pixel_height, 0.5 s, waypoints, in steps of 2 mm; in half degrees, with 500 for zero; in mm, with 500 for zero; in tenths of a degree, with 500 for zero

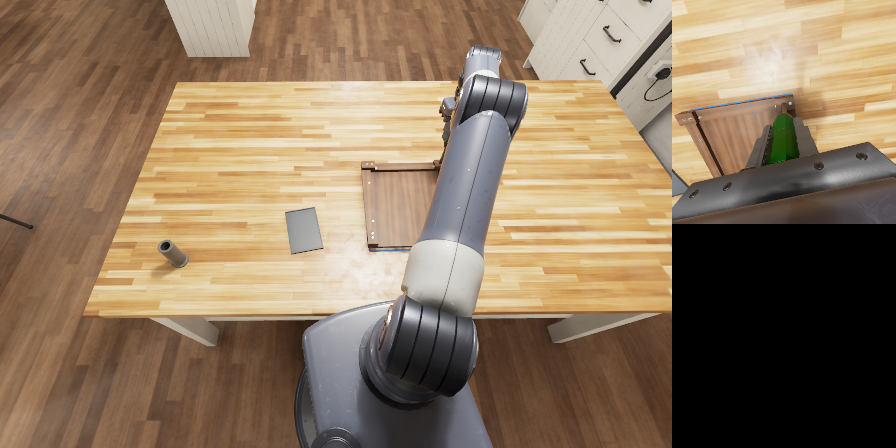R 346 662 707, 0 100 -1, 99 0 16, 30. Base. Camera 1581, 0 86 51, 100 0 0

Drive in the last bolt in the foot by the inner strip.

R451134461501501500470 B500500500
